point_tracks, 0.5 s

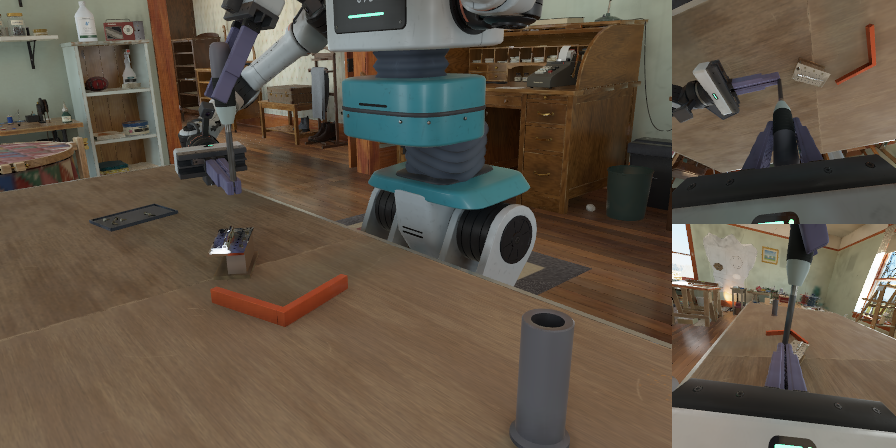R -177 -65 960, 44 40 -80, -90 18 -40, 2. L -189 -210 898, -41 91 5, 46 25 -85, 34. Base. Camera 323, -5 -95 -30
0: (212.8, 162.3, 1.056)
1: (237.7, 183.8, 0.964)
2: (225.4, 185.6, 0.956)
10: (246.8, 21.6, 0.892)
11: (221.7, 92.5, 0.875)
12: (212.2, 90.7, 0.921)
base: (0.000, 0.000, 0.000)

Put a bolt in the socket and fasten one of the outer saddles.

0: (212.9, 162.4, 1.056)
1: (240.8, 183.3, 0.967)
2: (222.2, 186.1, 0.953)
10: (246.9, 21.1, 0.892)
11: (218.8, 91.4, 0.890)
12: (215.3, 90.7, 0.907)
